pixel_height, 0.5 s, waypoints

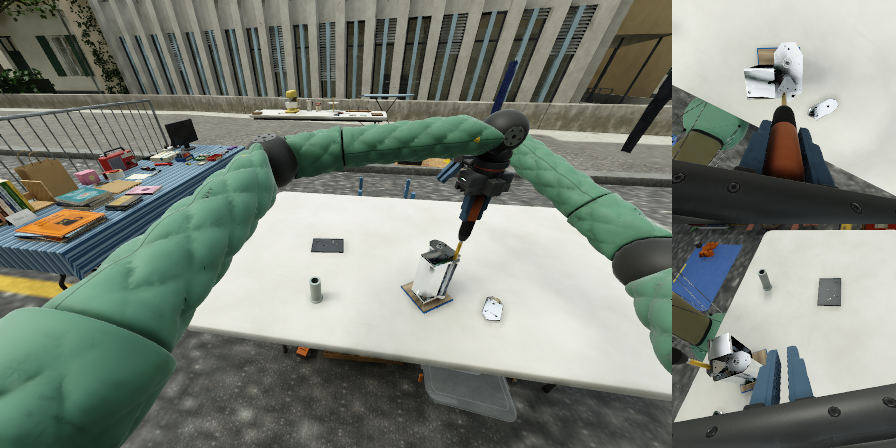R 360 303 718, -67 71 -21, -29 0 96, 10. L 355 317 503, 1 100 0, 99 -1 16, 30. Base. Camera 675, 0 56 83, 100 1 0

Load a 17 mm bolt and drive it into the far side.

R441177372500500500501 L469216354500500500470 B500500500
